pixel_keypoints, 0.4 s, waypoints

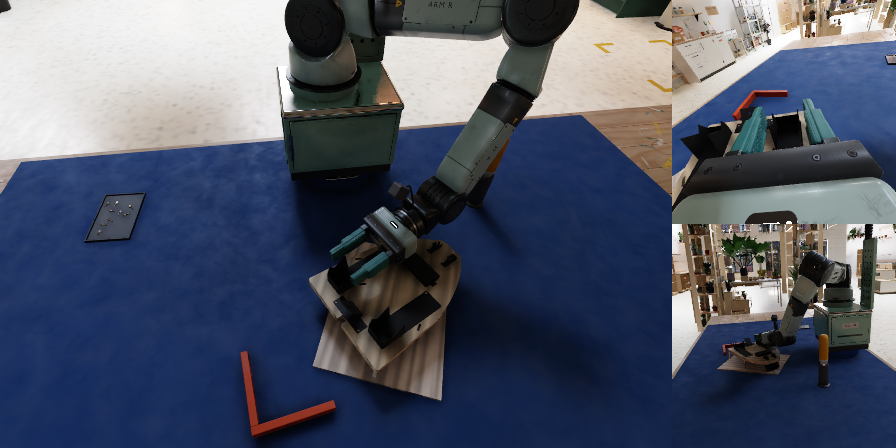R 20 73 631, -81 53 -24, -57 -63 52, 52. Camera 633, 2 -66 -75

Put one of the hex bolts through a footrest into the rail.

R541500428491579456474536458
